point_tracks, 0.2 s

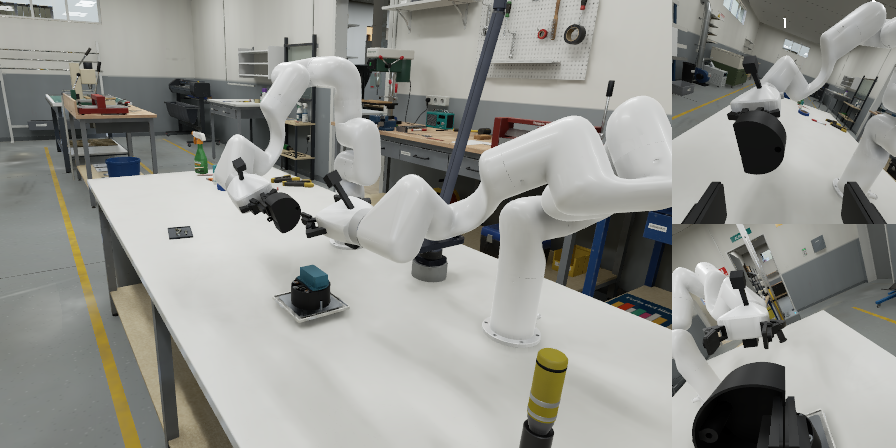R -171 -42 1141, 53 39 -75, -81 50 -32, 1. L -28 -29 1031, -55 -24 80, 79 -45 41, 82. Camera 1305, 3 -95 -30
0: (245.9, 189.7, 1.231)
1: (268.7, 203.9, 1.144)
2: (261.3, 208.1, 1.138)
10: (354.2, 222.5, 0.935)
11: (340.7, 199.8, 1.052)
12: (303.6, 220.1, 1.010)

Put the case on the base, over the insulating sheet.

0: (256.2, 193.0, 1.223)
1: (279.8, 200.1, 1.129)
2: (273.2, 204.7, 1.123)
10: (344.9, 217.2, 0.955)
11: (333.0, 194.4, 1.071)
12: (298.1, 218.9, 1.035)
